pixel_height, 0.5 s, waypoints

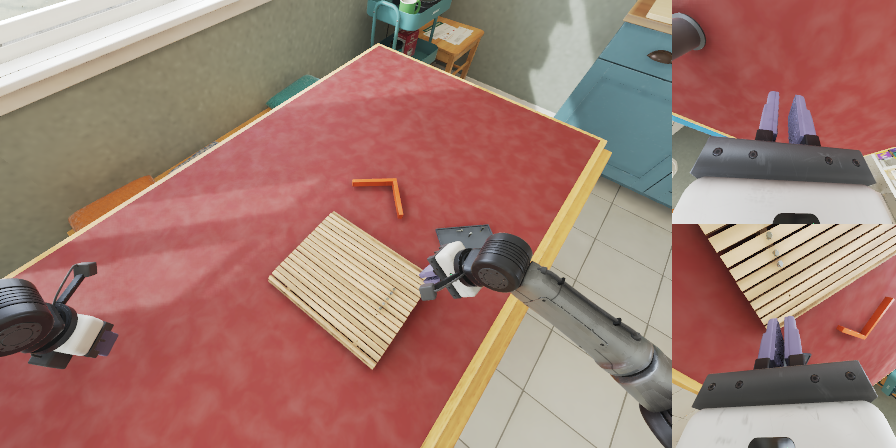R 205 589 245, -38 89 25, -56 -44 70, 6. L -421 550 99, 0 100 0, 99 0 -15, 16. Base. Head 0 58. Camera 679, 0 84 54, 100 0 0

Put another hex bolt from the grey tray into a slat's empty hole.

R389305079509442446494 L099341129 B500500500 E499500
